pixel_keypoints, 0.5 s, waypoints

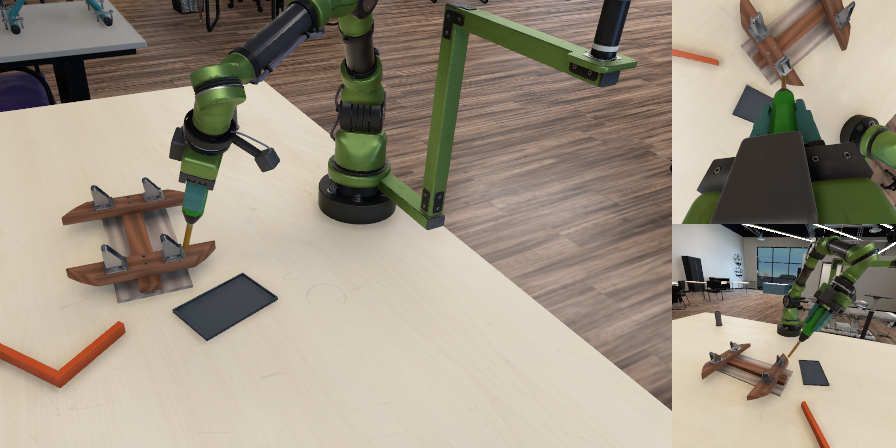R -212 -48 927, -30 56 77, 9 -79 61, 33. Camera 674, 3 -84 -54

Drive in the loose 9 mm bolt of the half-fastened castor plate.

R334304556338411544342400525
